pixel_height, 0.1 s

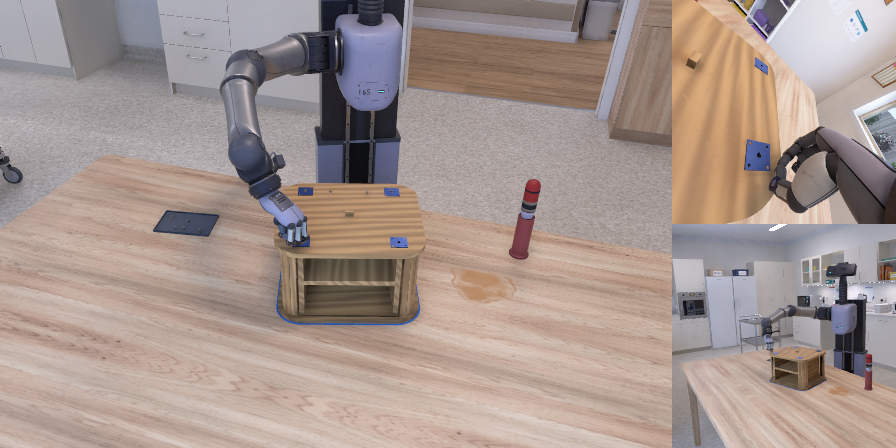R -80 715 989, 0 100 0, 78 0 -63, 0, tips 14 34 90, 16 45 92, 6 37 59, -8 35 52. Base. Camera 912, 0 56 83, 100 -1 0

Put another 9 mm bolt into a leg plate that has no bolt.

R295241194t500502499i500499499m500500500r500500500 B500500500
